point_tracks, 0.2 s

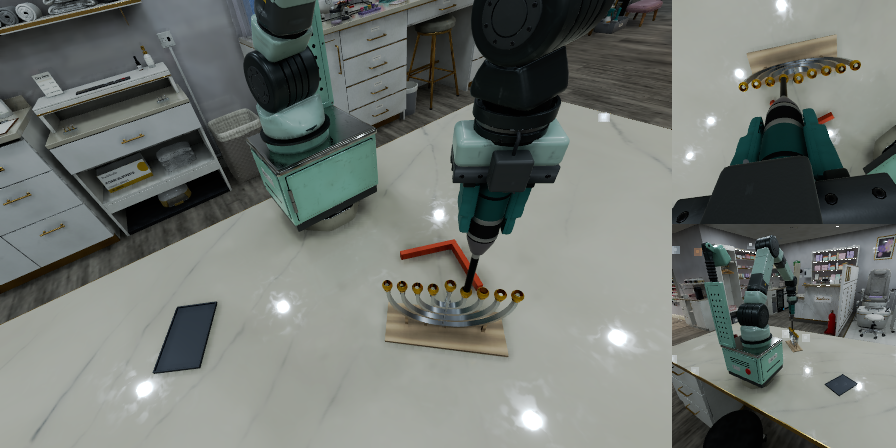R 187 -6 379, 15 72 68, -97 -4 25, 37. Camera 1330, -15 -72 -68
0: (506.9, 129.5, 0.297)
1: (509.4, 219.1, 0.372)
2: (459.4, 217.6, 0.386)

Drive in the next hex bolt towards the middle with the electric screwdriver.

0: (506.1, 129.9, 0.299)
1: (501.6, 218.9, 0.375)
2: (466.1, 217.9, 0.386)
